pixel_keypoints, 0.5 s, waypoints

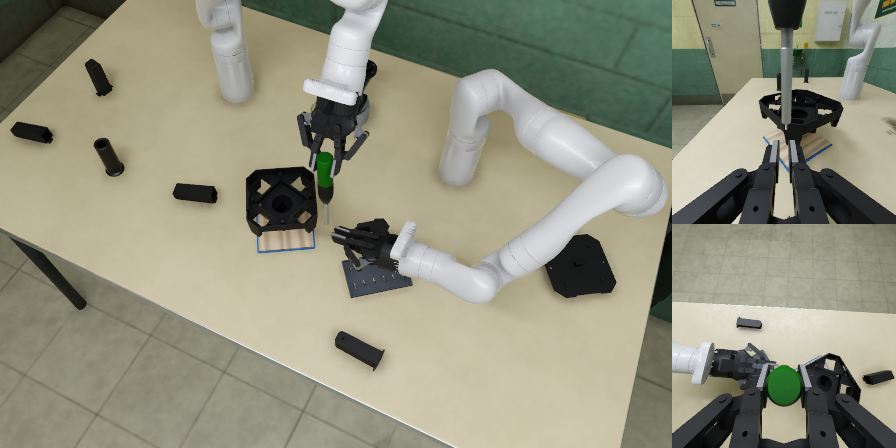R -19 -116 1071, -19 85 50, -93 -32 19, 31. L 16 26 1255, -87 -28 42, 47 -75 46, 10. Camera 1987, 1 -52 -85

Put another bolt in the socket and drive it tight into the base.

R476264535474360536464356529 L528524500491481507479498507
